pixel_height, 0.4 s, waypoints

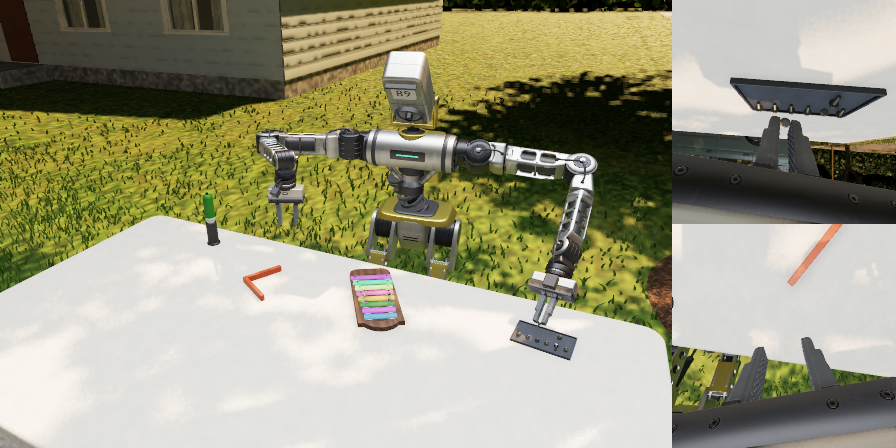R -169 681 1458, 0 100 0, -100 0 7, 40. L 523 789 1058, -48 62 -62, 74 -10 -66, 11. Base. Camera 835, -1 43 90, 100 2 0

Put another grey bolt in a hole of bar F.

L499309048494523459498
